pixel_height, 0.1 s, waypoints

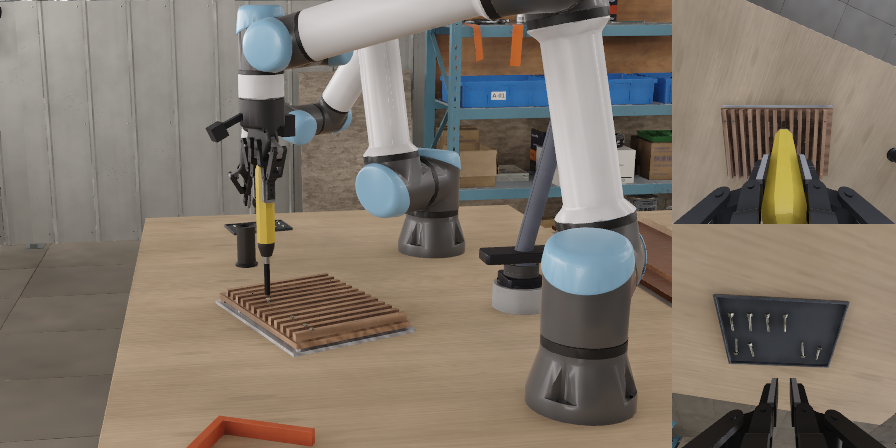R -210 466 2281, -12 95 28, -92 0 -40, 12. L -123 299 1558, 0 100 1, -50 0 87, 29. Camera 539, 0 23 97, 100 0 0

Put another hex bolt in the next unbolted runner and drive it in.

R251197073 L263187238500500501490
